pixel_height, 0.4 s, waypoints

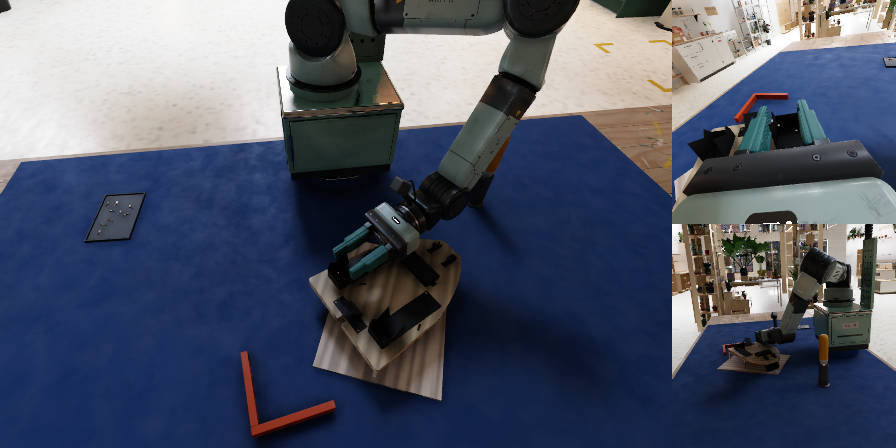R 29 511 359, -81 18 -55, -57 -1 82, 39. Camera 633, 1 75 66, 100 -2 0

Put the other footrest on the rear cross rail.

R347263113500500500490
